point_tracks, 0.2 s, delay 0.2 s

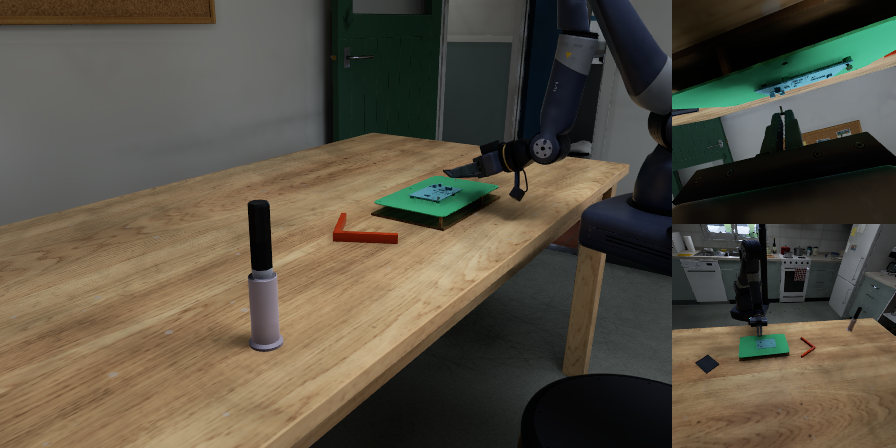R 290 -124 1364, -72 18 67, -62 26 -74, 6. Base. Camera 417, -1 -95 -33
0: (503.7, 158.1, 1.284)
1: (459.7, 169.8, 1.374)
2: (454.6, 172.0, 1.354)
base: (0.000, 0.000, 0.000)

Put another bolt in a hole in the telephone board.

0: (502.8, 169.7, 1.276)
1: (457.5, 178.8, 1.364)
2: (453.0, 180.8, 1.347)
